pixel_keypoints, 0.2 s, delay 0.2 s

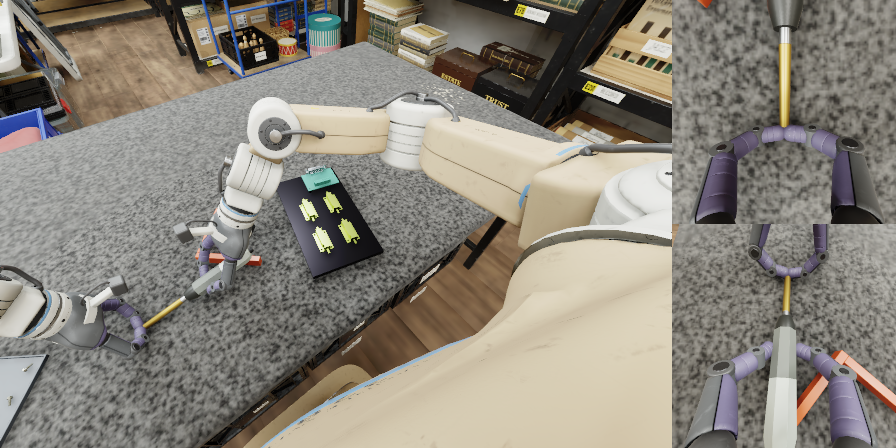R -233 102 516, -49 76 44, -59 -66 47, 20, tips 0 -18 146, 0 18 145. L -344 188 505, 23 44 87, 61 63 -48, 0, tips 0 7 129, 0 -6 130. Base. Head -37 52. Camera 514, 0 -61 -79

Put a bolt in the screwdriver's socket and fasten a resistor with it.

R395507500377588506371572493t500533483i500455469 L242638502312660502309646502t500497499i500508495 B500500500
